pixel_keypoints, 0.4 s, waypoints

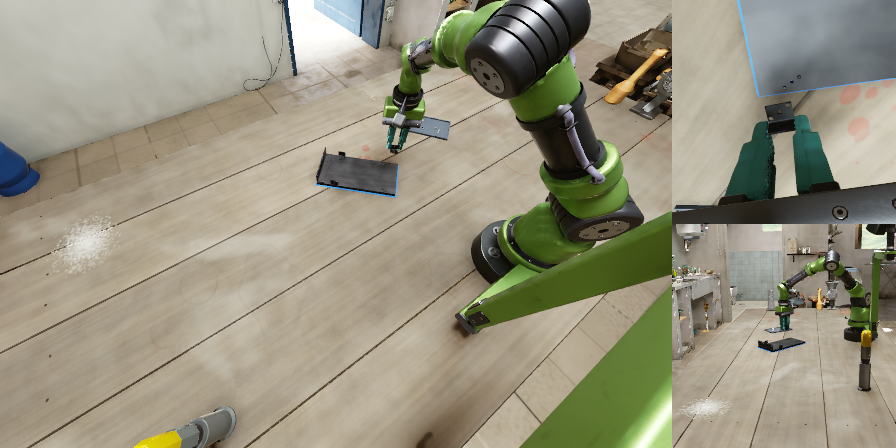R 168 -230 684, 0 52 86, -99 -13 8, 20. Camera 531, 0 -52 -85

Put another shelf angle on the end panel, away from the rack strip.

R561331526558388523547385523
